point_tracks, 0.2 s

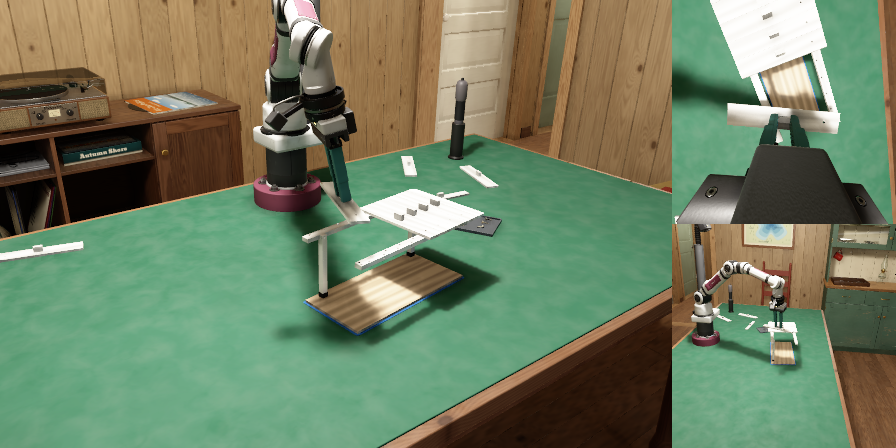R 11 -55 1000, 20 86 48, 30 41 -86, 17. Camera 570, 0 -91 -41
0: (327.0, 123.0, 0.943)
1: (338.1, 186.3, 1.016)
2: (344.9, 194.3, 0.985)

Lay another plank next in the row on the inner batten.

0: (353.5, 131.8, 0.956)
1: (363.8, 193.3, 1.027)
2: (370.6, 197.1, 1.012)
